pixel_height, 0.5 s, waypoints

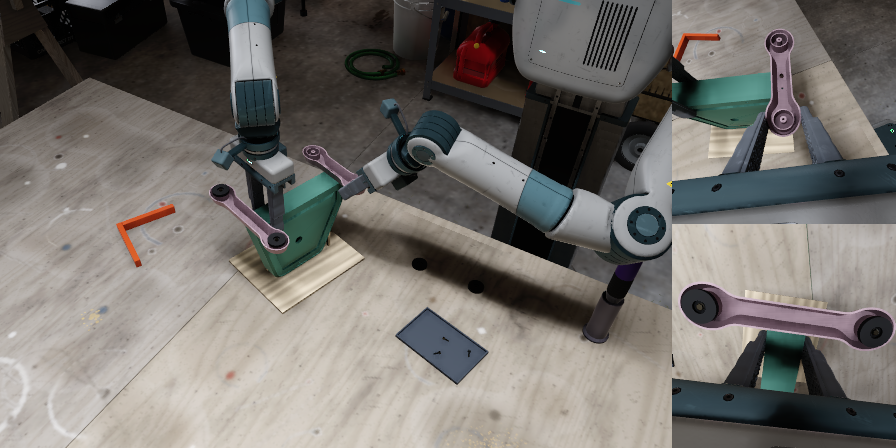R -127 812 845, 0 100 0, -66 0 75, 47. L 42 784 908, -45 77 45, 71 0 70, 46. Base. Camera 976, 0 70 72, 100 0 0

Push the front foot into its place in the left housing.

R266218164500500501490 L355185191500502499490 B500500500
